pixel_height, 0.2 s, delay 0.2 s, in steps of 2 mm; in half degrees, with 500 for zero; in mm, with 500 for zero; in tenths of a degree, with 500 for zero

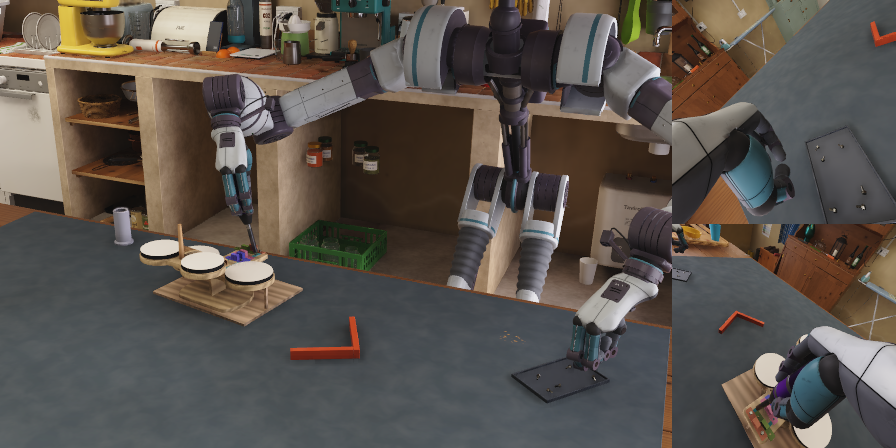R -199 592 1625, 15 99 4, -5 5 -100, 24, tips 22 37 153, 33 80 154, 9 83 153. L 444 716 1159, 0 100 0, 78 0 63, 0, tips 24 -44 134, 27 -72 136, 9 -54 93. Base. Camera 1547, 0 37 93, 100 0 0

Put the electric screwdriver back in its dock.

R243203477505523500485t501526491i498492498m499483493 L593366415t500500500i500500500m500500500 B500500500
